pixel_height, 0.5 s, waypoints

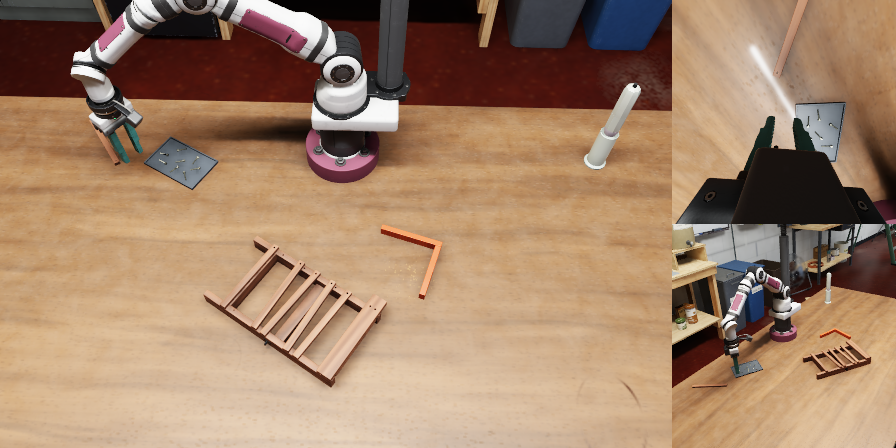R -484 1012 862, 1 100 -1, 65 0 76, 26. Camera 1084, -2 84 55, 100 3 0

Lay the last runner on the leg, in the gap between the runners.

R104134059501530502500
